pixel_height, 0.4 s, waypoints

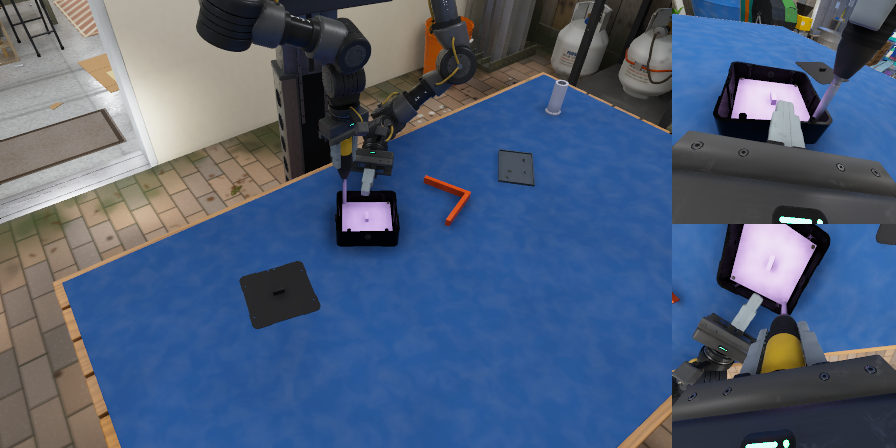R 6 708 947, 0 100 0, -77 0 -63, 36. L 60 814 958, -21 21 -96, -98 0 22, 0. Base. Camera 873, -1 70 72, 100 2 0

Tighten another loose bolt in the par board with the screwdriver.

R343160161500500500464 L365191050503500499500 B500500500
